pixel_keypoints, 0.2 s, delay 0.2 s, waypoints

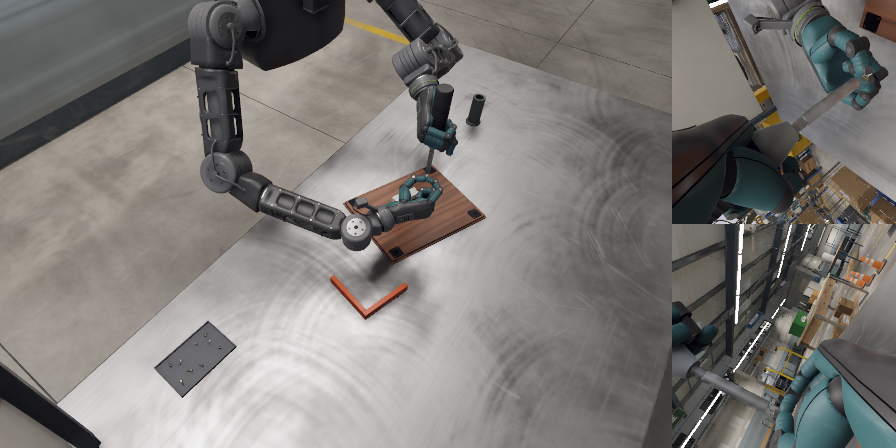R 221 -114 1118, 42 -83 38, 90 32 -29, 0, tips 18 39 106, 19 51 107, 7 45 62, -10 43 55. L 264 -163 988, 80 57 -17, 59 -77 24, 0, tips 36 -62 103, 20 -35 73, 5 -35 72, -9 -31 69. Base. Camera 962, 0 -65 -76

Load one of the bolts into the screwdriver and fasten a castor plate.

R573489500t501505498i501495497m500500500r500499501 L581335511623388495616396498t498489493i501493479m500492478r500489478 B500500500
